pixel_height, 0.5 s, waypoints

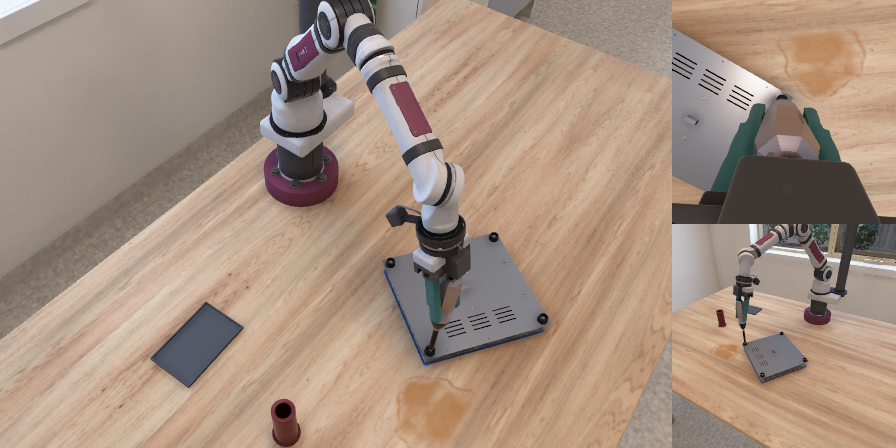R 181 797 484, 16 97 -19, -75 0 -67, 33. Camera 986, 1 77 63, 100 -1 0

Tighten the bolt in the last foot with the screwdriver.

R444307187500500500467
